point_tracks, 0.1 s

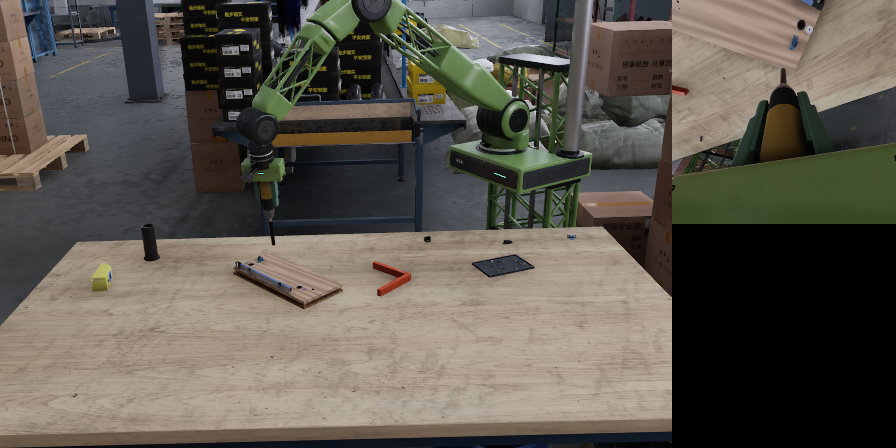R -192 -53 1948, 8 87 48, -98 -3 21, 34. Base. Camera 845, -3 -93 -37
0: (262.1, 166.3, 1.890)
1: (276.7, 204.8, 1.943)
2: (258.7, 204.4, 1.954)
base: (0.000, 0.000, 0.000)

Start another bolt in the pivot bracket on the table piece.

0: (265.8, 166.7, 1.892)
1: (278.8, 203.8, 1.952)
2: (264.0, 204.6, 1.955)
